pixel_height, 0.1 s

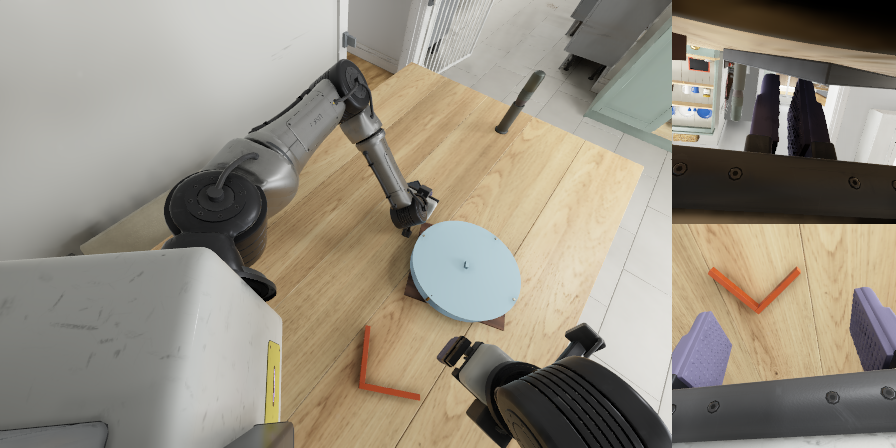R 199 411 -12, 13 98 12, 70 0 -71, 94. L 276 652 474, 51 51 69, -81 0 59, 11. Base. Camera 685, 0 87 50, 100 0 0

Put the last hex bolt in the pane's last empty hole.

R481380274 L423195028500499500500 B500500500
